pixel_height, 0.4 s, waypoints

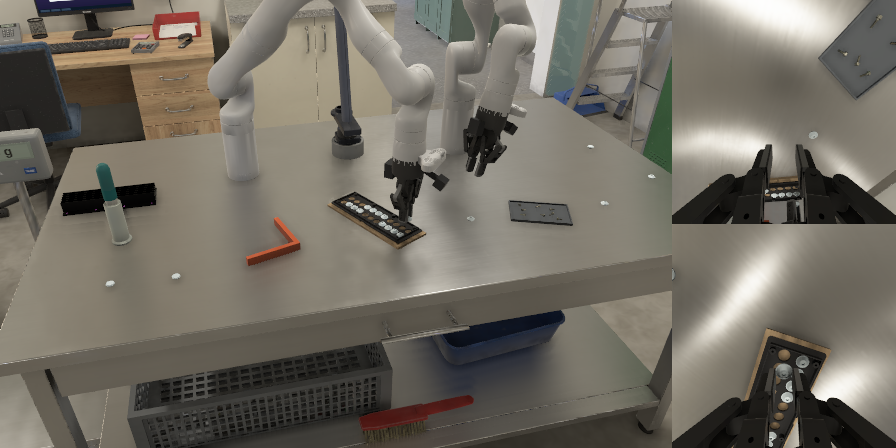R 150 709 1157, 0 100 1, -53 1 -85, 18. L 342 664 1298, -21 97 -13, 51 0 -86, 26. Camera 778, -1 54 84, 100 2 0

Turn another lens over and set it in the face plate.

R405215054499500500496 L502156106514482481500
